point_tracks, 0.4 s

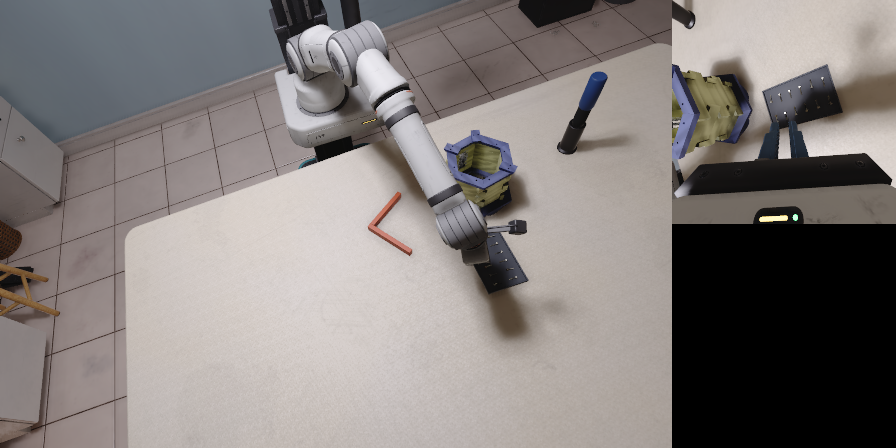R 314 40 904, 44 18 88, 10 97 -24, 13. Base. Camera 937, -17 -50 -85
0: (469.4, 233.0, 0.798)
1: (476.3, 234.1, 0.908)
2: (479.1, 248.8, 0.900)
base: (0.000, 0.000, 0.000)

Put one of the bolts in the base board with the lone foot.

0: (454.9, 242.9, 0.811)
1: (476.2, 238.0, 0.906)
2: (468.9, 251.1, 0.913)
